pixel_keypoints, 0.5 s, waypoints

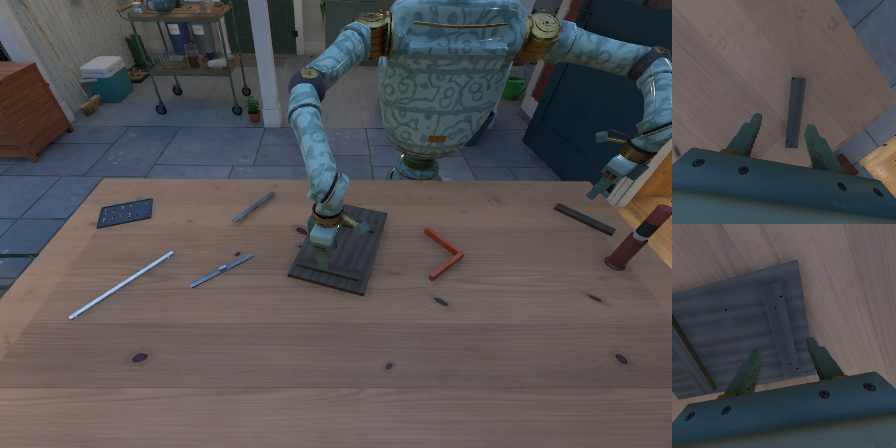R -19 76 813, -1 73 69, -29 66 -70, 62. L 741 -96 927, -11 64 76, 82 -38 43, 60. Base. Camera 690, 1 -72 -69

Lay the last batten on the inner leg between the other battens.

R491492499496527500486563500 L796412525766450526756467522
